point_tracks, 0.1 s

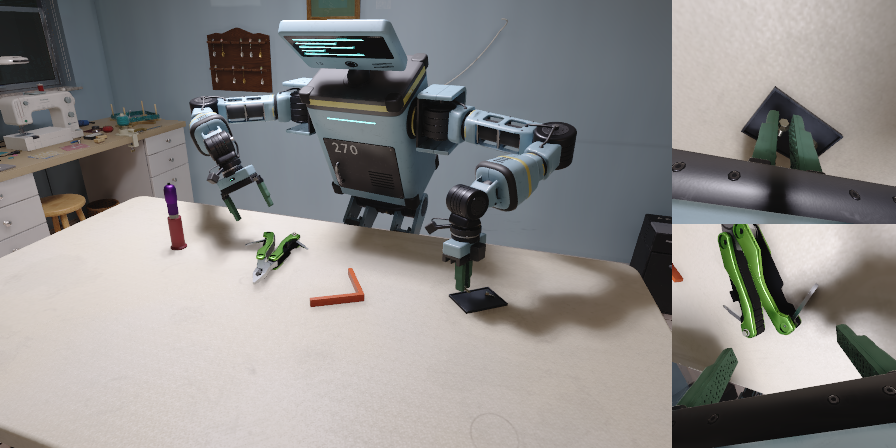R -247 -43 1310, 43 88 19, -86 34 37, 110. L 306 145 1060, 6 94 35, 74 -27 61, 14. Base. Camera 601, 0 -91 -40
0: (233.0, 172.3, 1.288)
1: (269.8, 200.8, 1.286)
2: (235.3, 216.2, 1.335)
10: (464.2, 237.0, 1.018)
11: (465.8, 280.5, 1.070)
12: (458.0, 285.5, 1.050)
base: (0.000, 0.000, 0.000)

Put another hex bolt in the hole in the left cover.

0: (233.0, 172.3, 1.288)
1: (269.8, 200.7, 1.286)
2: (235.2, 216.2, 1.335)
10: (458.8, 221.7, 1.007)
11: (456.8, 267.1, 1.057)
12: (452.1, 269.8, 1.044)
